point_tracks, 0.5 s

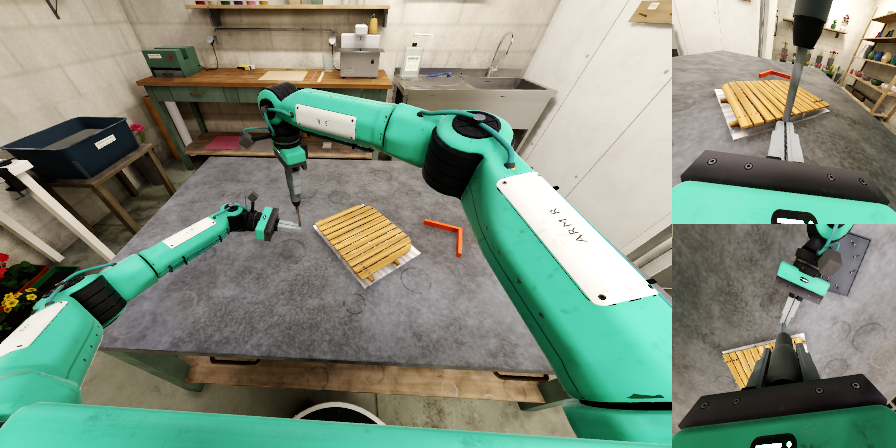R -117 -106 622, 0 72 70, -49 -60 63, 34. L -127 14 738, 98 17 9, -5 69 -72, 1. Base. Camera 598, 0 -72 -69
0: (286.3, 142.9, 0.538)
1: (296.7, 189.8, 0.604)
2: (289.4, 180.0, 0.639)
10: (259.5, 221.1, 0.727)
11: (295.8, 229.7, 0.730)
12: (296.9, 225.1, 0.746)
base: (0.000, 0.000, 0.000)

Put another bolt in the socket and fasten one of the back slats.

0: (285.7, 142.4, 0.538)
1: (288.9, 188.8, 0.606)
2: (295.8, 180.1, 0.636)
10: (259.1, 220.6, 0.725)
11: (295.5, 229.1, 0.729)
12: (296.6, 224.8, 0.743)
